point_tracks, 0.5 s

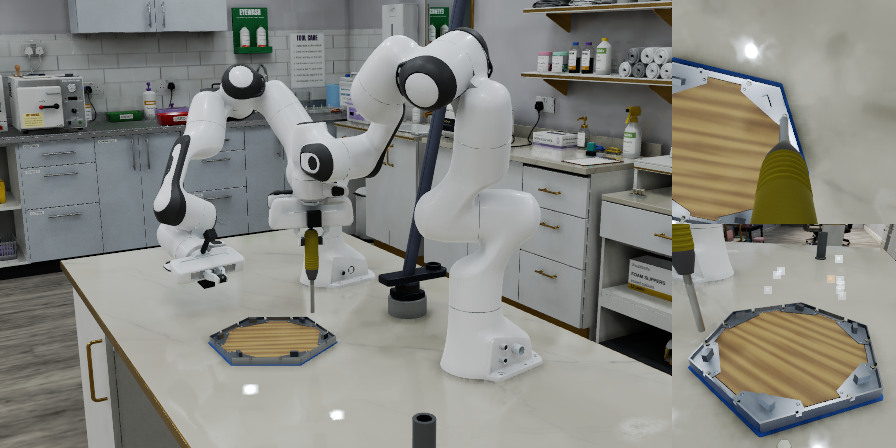R -295 139 2039, 62 41 -66, -77 16 -62, 2. L -59 38 1921, 0 96 26, 98 -5 19, 34. Camera 707, -2 -97 -23
0: (195.7, 256.7, 2.119)
1: (223.2, 276.5, 2.046)
2: (215.9, 278.2, 2.032)
10: (309.8, 190.2, 1.889)
11: (321.4, 238.2, 1.926)
12: (299.2, 239.5, 1.916)

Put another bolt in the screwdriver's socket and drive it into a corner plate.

0: (195.7, 256.7, 2.119)
1: (222.9, 276.6, 2.045)
2: (216.1, 278.1, 2.033)
10: (310.6, 194.7, 1.888)
11: (320.8, 242.6, 1.924)
12: (301.5, 243.8, 1.916)
